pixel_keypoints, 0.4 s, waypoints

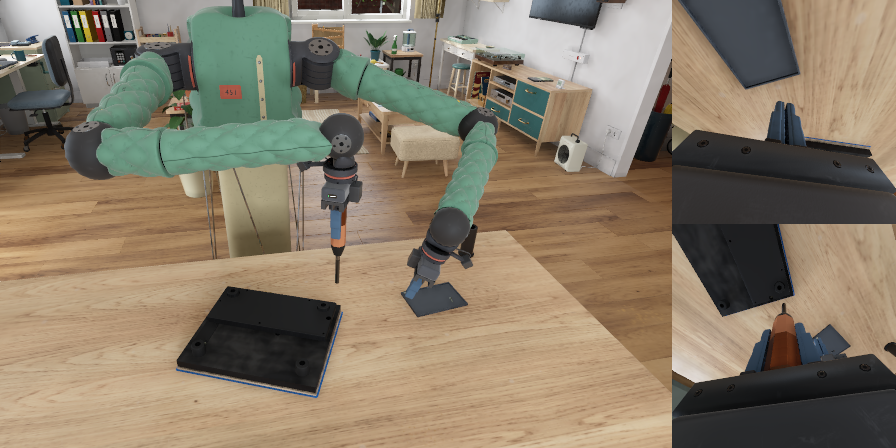R 5 10 937, -2 86 52, 26 -49 83, 31. L 187 170 1074, -33 78 53, -23 48 -85, 2. Base. Camera 758, 1 -86 -51

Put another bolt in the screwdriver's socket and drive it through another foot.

R521391461517475477520469450 L593552487560599485560594479 B500500500
